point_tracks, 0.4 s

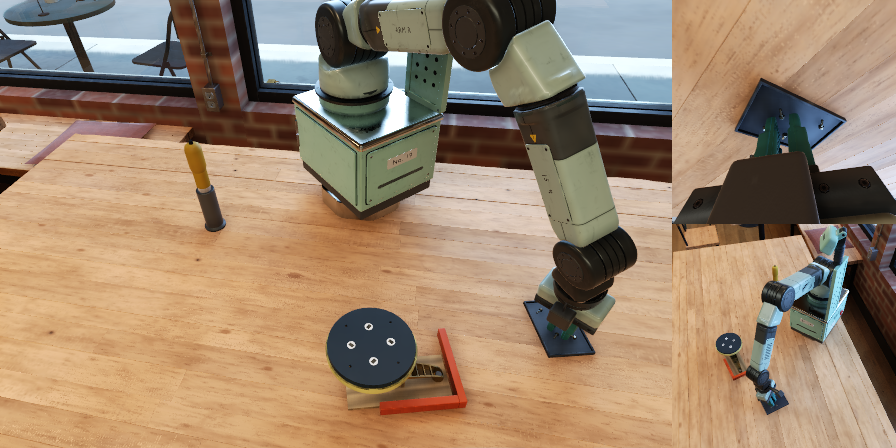R 386 175 747, 21 60 77, -69 -47 55, 14. Camera 667, -4 -74 -67
0: (575.5, 291.5, 0.655)
1: (570.3, 331.2, 0.738)
2: (551.0, 319.3, 0.756)

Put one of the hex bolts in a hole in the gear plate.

0: (575.0, 292.4, 0.656)
1: (569.9, 331.9, 0.739)
2: (550.6, 320.1, 0.758)
